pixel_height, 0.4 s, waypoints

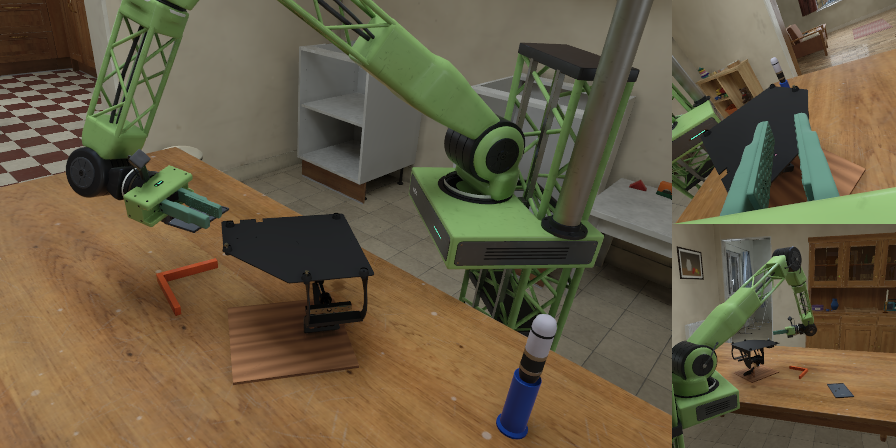R -176 396 719, 90 12 -42, -43 14 -89, 22. Base. Camera 643, 3 48 88, 100 -5 0

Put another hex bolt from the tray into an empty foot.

R202210237525523507486 B501499500
